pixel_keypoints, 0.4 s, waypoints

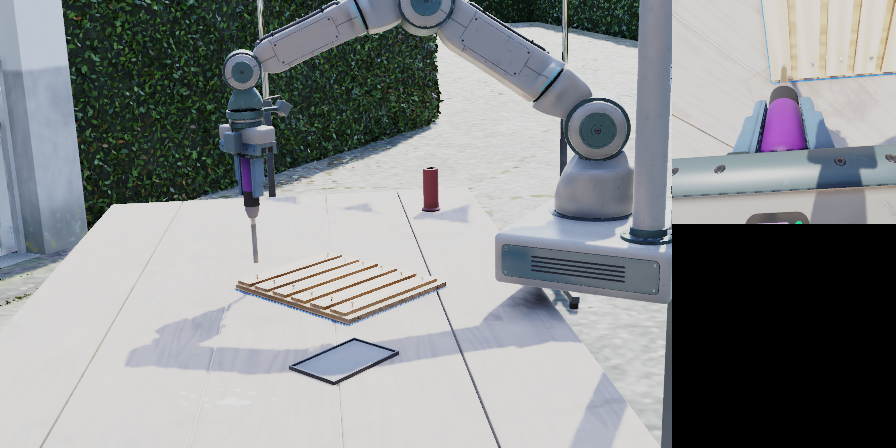R -161 -66 1793, 5 97 26, 70 15 -70, 31. Base. Camera 574, -4 -97 -25

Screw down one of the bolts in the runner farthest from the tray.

R408359499409451493416453504 B500500500
